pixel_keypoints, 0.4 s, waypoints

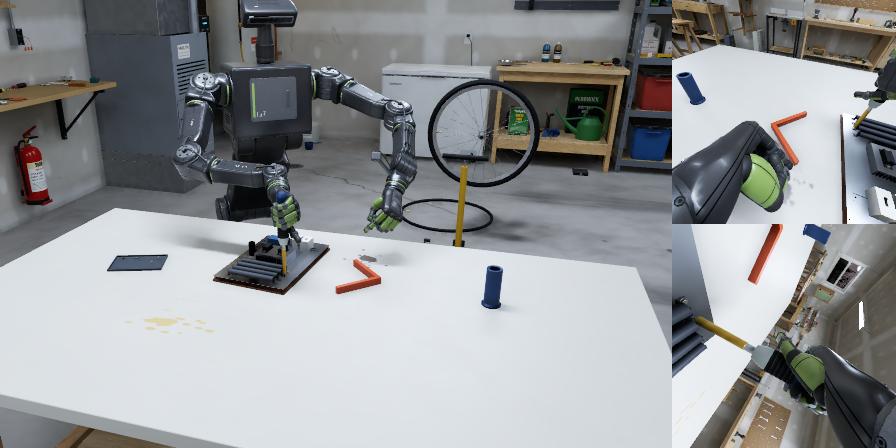R -162 13 1479, -45 55 -70, 89 21 -41, 0, tips 65 97 78, 21 30 71, 5 29 61, -11 28 56, -27 37 70. L 91 14 1679, -63 75 19, -26 -44 86, 0, tips 21 -44 80, 17 -47 124, 6 -44 74, -10 -40 66, -22 -38 60. Base. Camera 1476, 0 -93 -36

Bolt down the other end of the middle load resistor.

R458468500429504501438508499t499499502i500500497m500502498r500501497l500501498 L558459500t500500500i500500500m500500501r500500500l500500500 B500500500
